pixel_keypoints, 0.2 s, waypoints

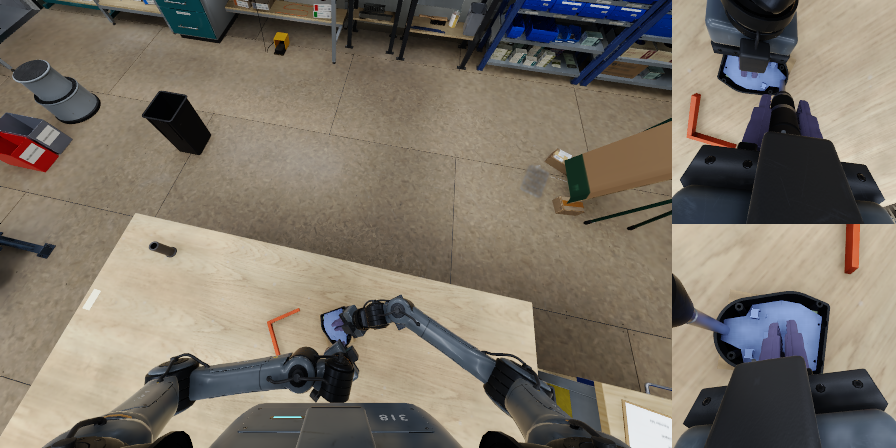R 4 379 839, -60 44 66, -56 -83 5, 8. L 27 395 692, 13 26 96, 57 77 -28, 32. Base. Head 0 69. Camera 970, 0 -36 -93

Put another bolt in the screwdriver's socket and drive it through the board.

R521642502503656502497643503 L504708504510692509506683496 B500500500
